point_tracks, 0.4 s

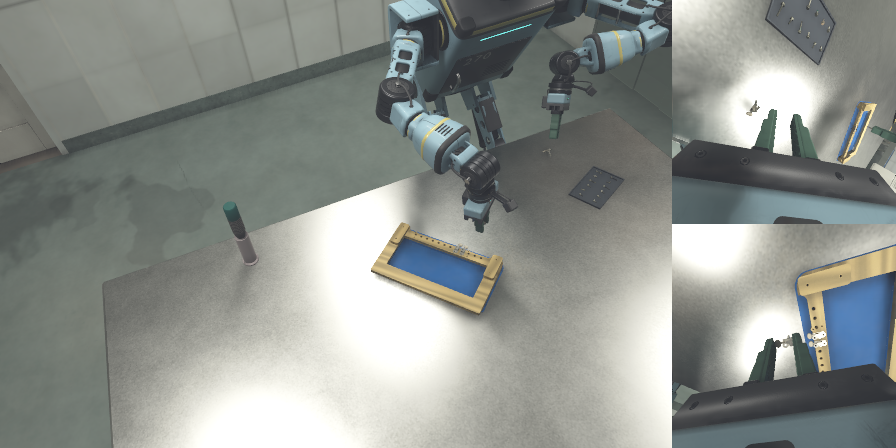R 388 -2 1403, 24 60 76, -51 75 -43, 24. L 663 -272 1609, -4 97 25, -53 20 -83, 20. Base. Camera 1197, -12 -65 -75
0: (480.0, 193.3, 1.311)
1: (484.4, 216.3, 1.412)
2: (477.9, 228.6, 1.393)
10: (558.9, 93.0, 1.578)
11: (551.9, 134.0, 1.592)
12: (554.4, 133.3, 1.625)
base: (0.000, 0.000, 0.000)

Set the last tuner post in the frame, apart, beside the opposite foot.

0: (475.6, 209.8, 1.317)
1: (472.9, 237.4, 1.413)
2: (470.1, 242.6, 1.402)
10: (540.7, 98.9, 1.617)
11: (544.1, 138.8, 1.633)
12: (551.1, 135.4, 1.655)
